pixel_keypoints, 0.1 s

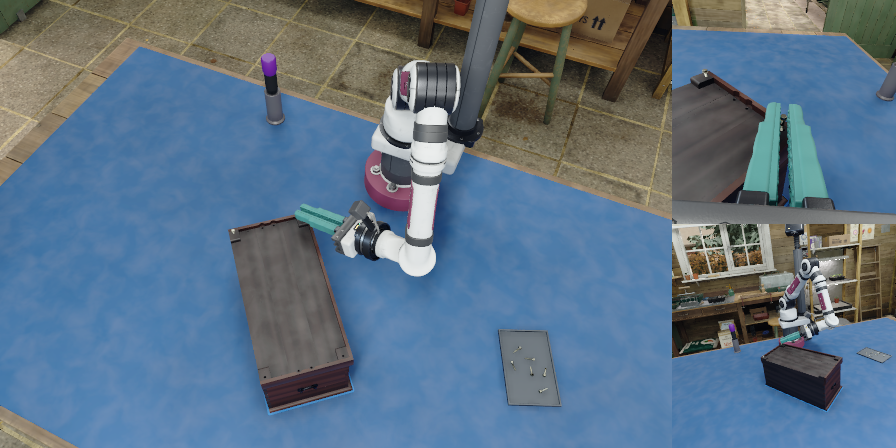R -59 -21 1098, -79 -31 53, 57 -68 46, 6. Camera 1068, 0 -57 -82

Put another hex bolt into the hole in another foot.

R520512501465488502472477500
